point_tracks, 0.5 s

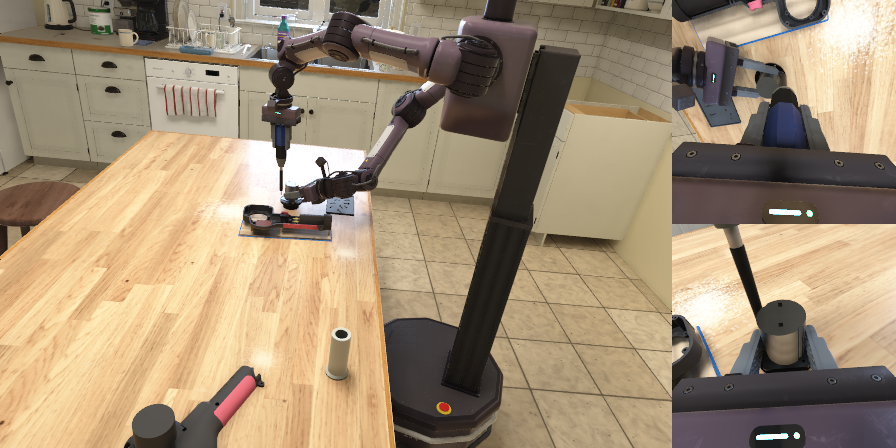R -146 -104 1556, -82 7 57, 51 -38 77, 45. L -172 -250 1464, -6 87 49, -95 -19 23, 32. Base. Camera 725, 9 -87 -48
0: (320.2, 187.9, 1.488)
1: (285.7, 195.2, 1.531)
2: (297.0, 188.9, 1.581)
10: (280.4, 105.6, 1.405)
11: (272.6, 142.2, 1.470)
12: (288.0, 144.8, 1.458)
base: (0.000, 0.000, 0.000)

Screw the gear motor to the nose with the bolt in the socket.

0: (320.5, 189.2, 1.489)
1: (287.0, 196.6, 1.536)
2: (296.4, 191.2, 1.579)
10: (282.3, 109.4, 1.413)
11: (279.3, 146.5, 1.474)
12: (285.2, 147.5, 1.470)
